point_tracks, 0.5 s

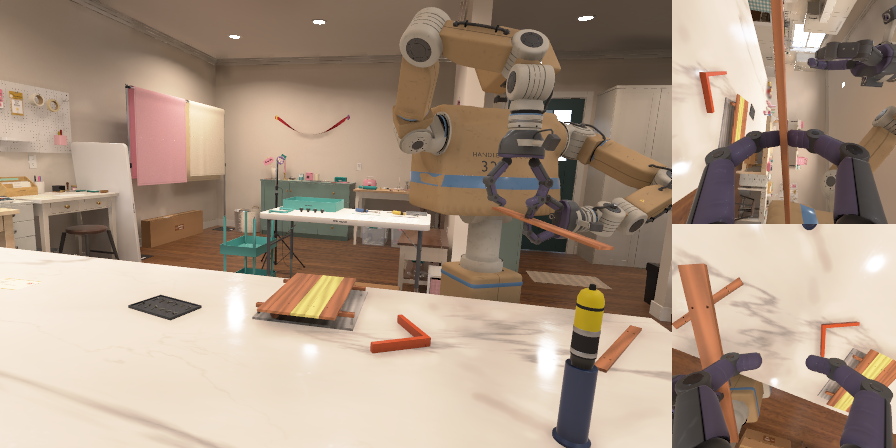R 354 -33 796, -4 99 16, -98 -1 -20, 45, tips 0 -31 130, 0 30 131. L 428 -9 918, -96 1 -29, 6 -96 -26, 1, tips 0 10 129, 0 -8 130. Base. Camera 378, 4 -99 -16
0: (521.5, 144.2, 0.777)
1: (529.1, 206.5, 0.803)
2: (499.6, 205.9, 0.790)
3: (0.000, -0.031, 0.130)
4: (0.000, 0.030, 0.131)
10: (565.8, 218.5, 0.952)
11: (524.6, 214.6, 0.915)
12: (522.9, 223.4, 0.920)
13: (0.000, 0.010, 0.129)
14: (0.000, -0.008, 0.130)
base: (0.000, 0.000, 0.000)

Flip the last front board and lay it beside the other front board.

0: (561.8, 149.3, 0.805)
1: (566.8, 209.1, 0.833)
2: (540.9, 209.0, 0.815)
4: (0.000, 0.031, 0.131)
10: (564.8, 218.3, 0.956)
11: (523.2, 214.2, 0.920)
12: (522.2, 222.9, 0.923)
13: (0.000, -0.002, 0.121)
14: (0.000, 0.012, 0.116)
